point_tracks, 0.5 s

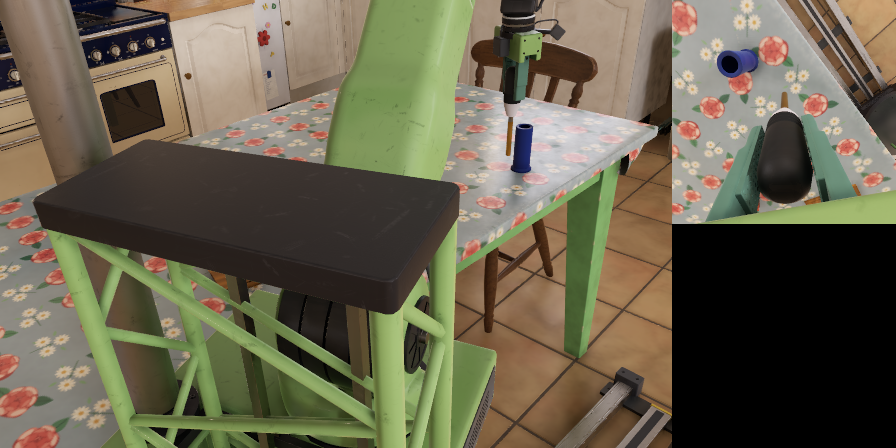R 375 -269 1260, 9 86 50, 24 47 -85, 36. Base. Camera 633, -7 -86 -50
0: (516.2, 38.0, 1.200)
1: (506.1, 91.8, 1.284)
2: (519.2, 99.5, 1.236)
base: (0.000, 0.000, 0.000)

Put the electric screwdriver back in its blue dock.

0: (519.1, 30.4, 1.204)
1: (513.0, 86.9, 1.272)
2: (517.6, 89.5, 1.255)
